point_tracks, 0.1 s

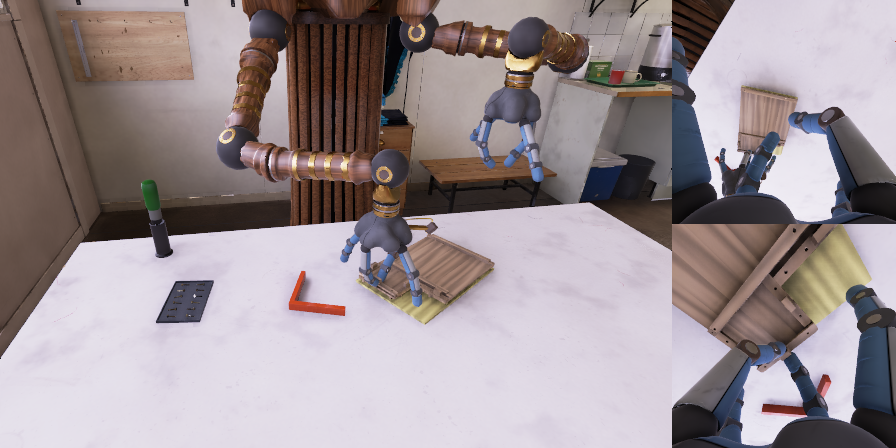R 103 130 985, -4 87 48, -72 31 -62, 3, tips 0 -10 178, 116 0 177, 0 13 179, -116 0 177. L 414 -159 1014, -2 88 48, 98 -8 18, 26, tips 0 23 179, 146 0 157, 0 -23 179, -146 0 158. Base. Camera 629, 1 -88 -48
0: (381.8, 234.1, 0.927)
1: (380.4, 274.5, 0.992)
2: (374.2, 278.2, 0.978)
3: (0.000, -0.010, 0.178)
4: (0.116, 0.000, 0.177)
5: (0.000, 0.013, 0.179)
6: (-0.116, 0.000, 0.177)
10: (510.4, 111.8, 0.956)
11: (507.8, 159.5, 1.018)
12: (491.2, 160.4, 1.010)
13: (0.000, 0.023, 0.179)
14: (0.146, 0.000, 0.157)
15: (0.000, -0.023, 0.179)
16: (-0.146, 0.000, 0.158)
base: (0.000, 0.000, 0.000)

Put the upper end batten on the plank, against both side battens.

0: (381.7, 235.4, 0.929)
1: (379.8, 275.9, 0.993)
2: (374.5, 279.2, 0.981)
3: (0.000, -0.003, 0.174)
5: (0.000, 0.002, 0.173)
10: (510.3, 111.8, 0.956)
11: (507.7, 159.5, 1.018)
12: (491.2, 160.3, 1.010)
13: (0.000, 0.022, 0.179)
